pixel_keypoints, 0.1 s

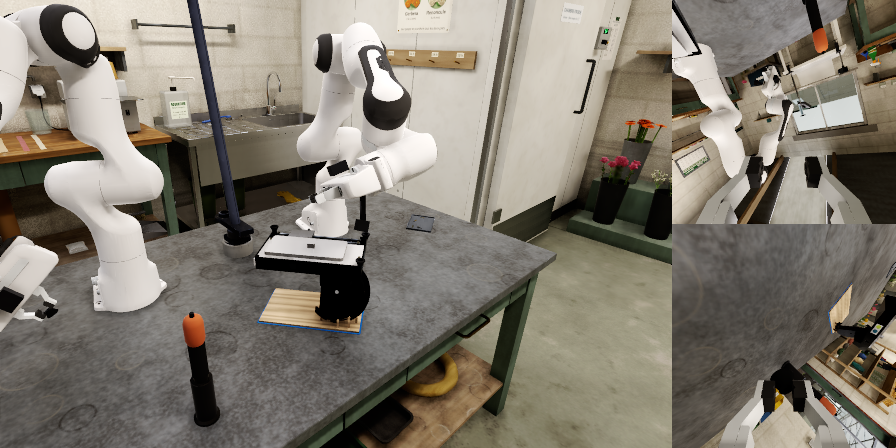R -583 168 795, 63 56 54, 52 -82 24, 15. L -37 -54 831, -89 40 -23, 28 7 -96, 37. Camera 649, 2 -91 -41

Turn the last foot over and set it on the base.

R160576501229615501235595495 L531427500485460500478460500
